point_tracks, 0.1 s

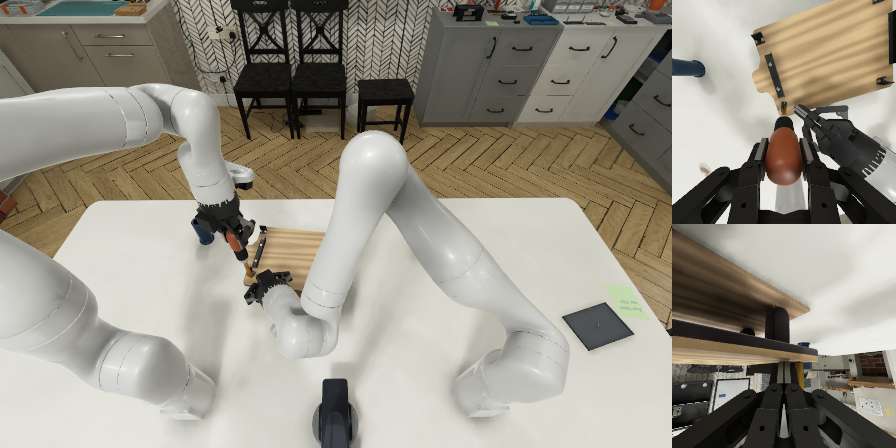R -193 146 800, -47 -16 87, -83 43 -36, 0. L -231 29 693, -1 63 78, 92 31 -25, 34. Camera 1581, 0 -63 -77
0: (274.9, 295.4, 0.696)
1: (265.0, 276.6, 0.804)
2: (258.0, 280.4, 0.797)
10: (217.8, 199.1, 0.600)
11: (243.3, 239.5, 0.686)
12: (223.4, 231.8, 0.700)

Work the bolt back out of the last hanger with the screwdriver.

0: (276.0, 297.4, 0.702)
1: (266.4, 279.2, 0.811)
2: (259.2, 283.2, 0.803)
10: (217.1, 196.7, 0.596)
11: (241.3, 236.9, 0.683)
12: (224.9, 230.5, 0.694)
